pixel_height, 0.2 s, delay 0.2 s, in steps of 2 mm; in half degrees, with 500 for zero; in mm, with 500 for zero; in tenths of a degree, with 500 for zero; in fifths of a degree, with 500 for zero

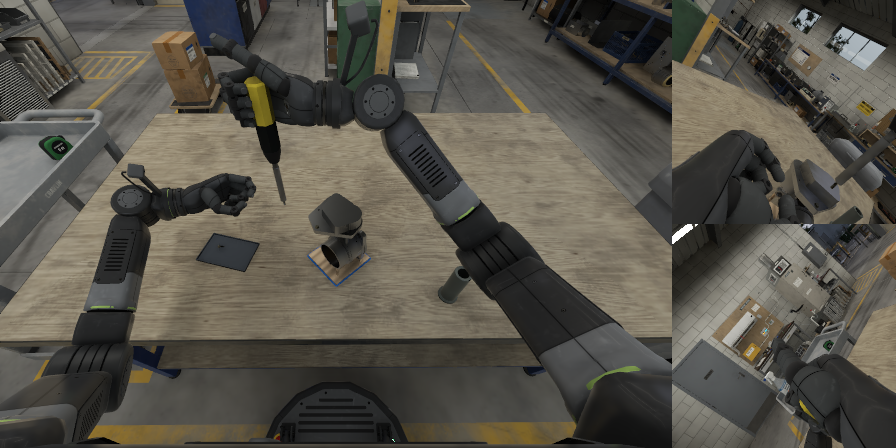R -162 178 349, -82 0 -57, -57 -1 82, 0, tips 66 95 80, 22 47 75, 5 44 75, -11 43 75, -29 45 74. L -182 427 404, 92 21 -32, -33 3 -94, 7, tips 18 -31 106, 18 -62 107, 6 -44 74, -10 -40 66, -21 -39 59. Base. Head 0 50. Camera 1412, 0 78 63, 100 0 0

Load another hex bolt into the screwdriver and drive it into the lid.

R280121607501499500500t499501500i501500496m500500496r500501497l500500498 L248205482510501536501t500500500i500500500m500500500r500500500l500500500 B500500500
